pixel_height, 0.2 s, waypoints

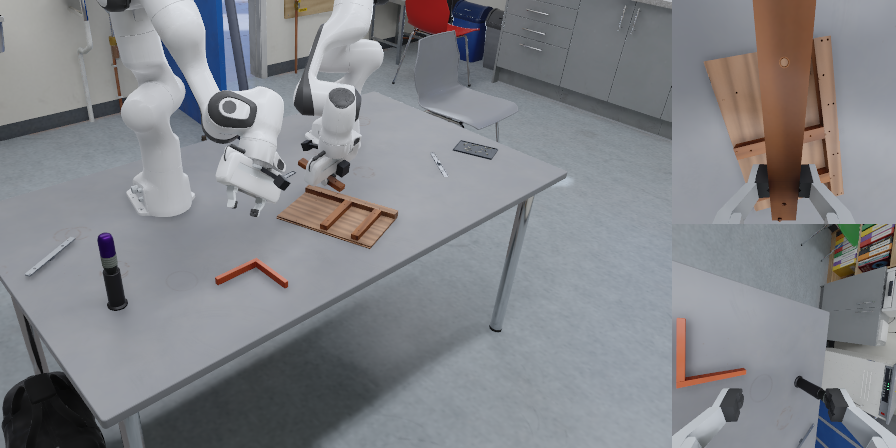R -182 749 1234, -16 75 -64, -52 -62 -59, 70. L 17 852 1583, -8 97 22, 62 -13 77, 22. Camera 986, 2 54 84, 100 -4 0

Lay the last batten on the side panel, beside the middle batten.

R221210241509524495500 L321181119490543504479
